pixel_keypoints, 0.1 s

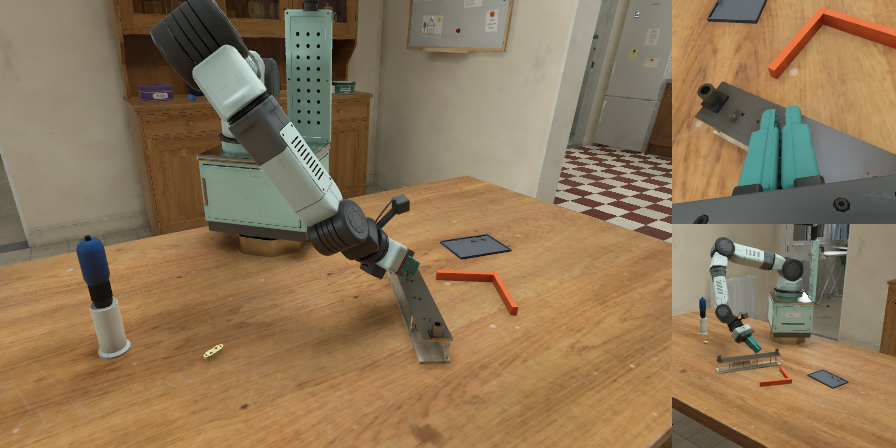R 142 79 806, 62 33 71, 63 32 -70, 6. Camera 472, 2 -92 -40

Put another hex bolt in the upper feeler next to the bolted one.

R537534500568558498576564503
